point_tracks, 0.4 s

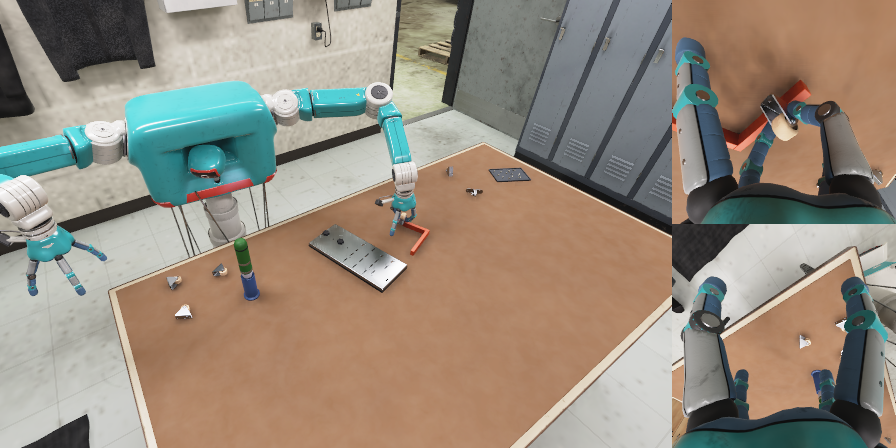R -610 113 861, 0 76 65, 70 -46 55, 126, tips 0 -73 123, 72 0 123, 0 72 123, -72 0 123. L 242 -23 1349, 12 64 76, -83 -36 43, 15, tips 0 14 123, 87 0 116, 0 -14 123, -85 0 117. Base. Camera 895, 0 -76 -65
0: (42.2, 233.2, 0.783)
1: (32.1, 290.1, 0.821)
2: (101.6, 256.1, 0.901)
3: (0.000, -0.073, 0.123)
4: (0.072, 0.000, 0.123)
5: (0.000, 0.072, 0.123)
6: (-0.072, 0.000, 0.123)
10: (403.0, 193.2, 1.258)
11: (397.9, 215.0, 1.357)
12: (406.7, 218.4, 1.342)
13: (0.000, 0.014, 0.123)
14: (0.087, 0.000, 0.116)
15: (0.000, -0.014, 0.123)
16: (-0.085, 0.000, 0.117)
base: (0.000, 0.000, 0.000)

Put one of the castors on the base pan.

0: (42.3, 233.0, 0.783)
1: (32.1, 289.9, 0.821)
2: (101.6, 255.9, 0.901)
10: (403.0, 189.9, 1.247)
11: (399.8, 212.5, 1.343)
12: (404.9, 214.6, 1.334)
13: (0.000, 0.008, 0.121)
15: (0.000, -0.007, 0.120)
16: (-0.088, 0.000, 0.115)
